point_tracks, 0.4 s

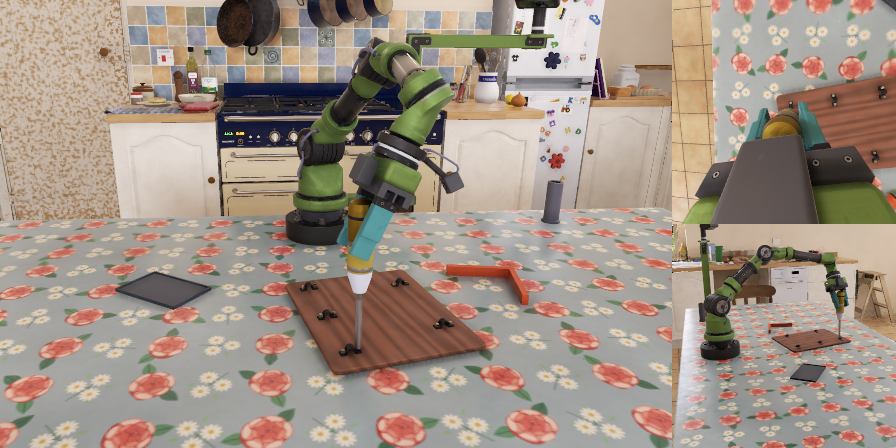R 26 27 745, -42 90 11, -31 -26 92, 41. Camera 433, 1 -95 -31
0: (392.6, 162.6, 0.732)
1: (362.1, 249.6, 0.717)
2: (346.9, 236.7, 0.773)

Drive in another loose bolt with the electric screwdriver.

0: (392.5, 166.1, 0.733)
1: (356.8, 248.4, 0.736)
2: (351.5, 243.8, 0.756)
